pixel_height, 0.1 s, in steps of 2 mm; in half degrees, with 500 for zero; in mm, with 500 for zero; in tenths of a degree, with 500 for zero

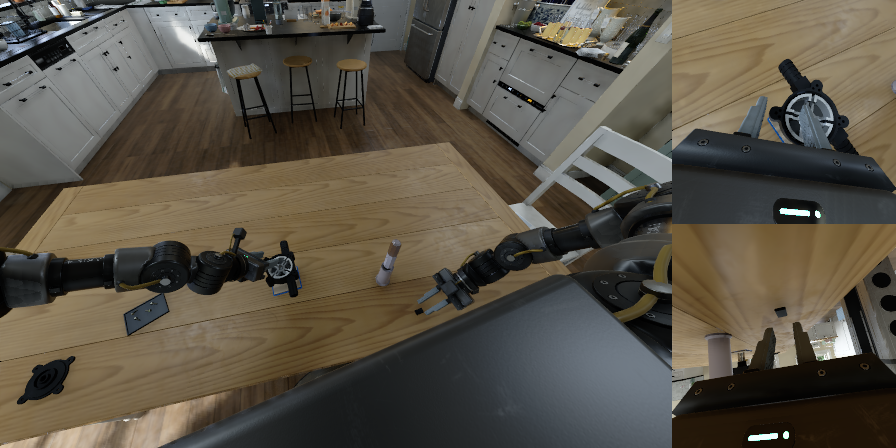R 272 688 231, -69 67 -29, 39 0 -92, 26. L -212 606 348, 31 74 59, 88 0 -47, 46. Base. Camera 1486, 0 78 62, 100 0 0

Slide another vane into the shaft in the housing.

R425305399 L263260448500500500500 B500500500
